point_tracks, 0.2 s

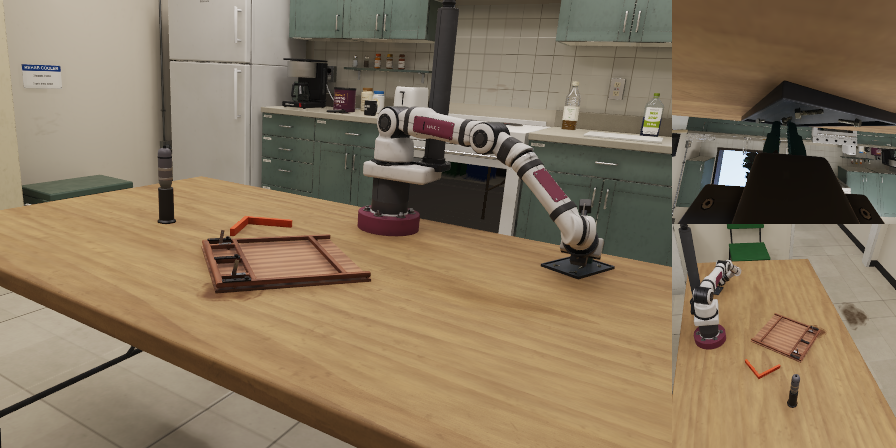R 586 80 1303, 44 28 85, -85 -18 49, 10. Camera 406, 5 -96 -26
0: (580.7, 244.6, 1.200)
1: (590.5, 258.5, 1.295)
2: (576.9, 255.8, 1.310)

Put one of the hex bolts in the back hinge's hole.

0: (580.7, 245.2, 1.201)
1: (590.3, 259.2, 1.296)
2: (576.7, 256.5, 1.311)
